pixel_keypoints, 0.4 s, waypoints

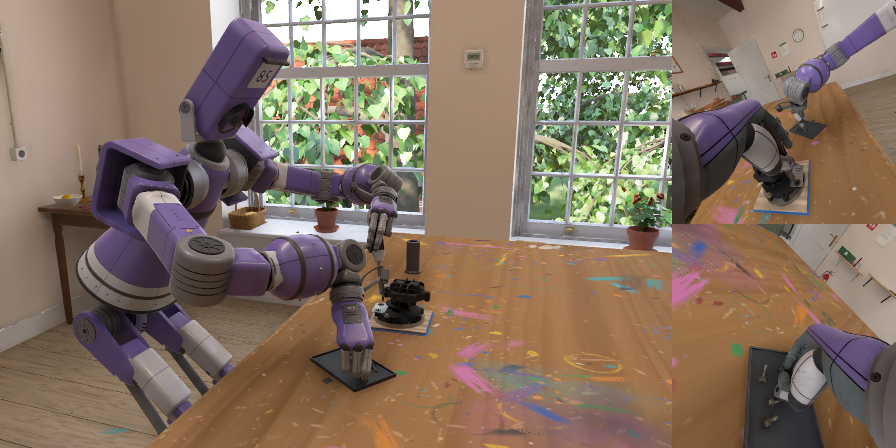R 45 282 984, 1 97 23, 12 23 -97, 0, tips 18 36 106, 18 58 108, 6 44 74, -10 40 66. L 86 52 1276, -21 96 -20, -9 18 98, 14, tips 14 -31 124, 23 -56 123, 6 -63 124, -10 -44 56. Base. Camera 1256, -1 -97 -22

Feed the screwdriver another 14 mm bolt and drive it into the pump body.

R523637500t500500500i500500500m500499499r500500499 L544460500534531494535529505t500488496i500500500m499510496r500501500 B500500500
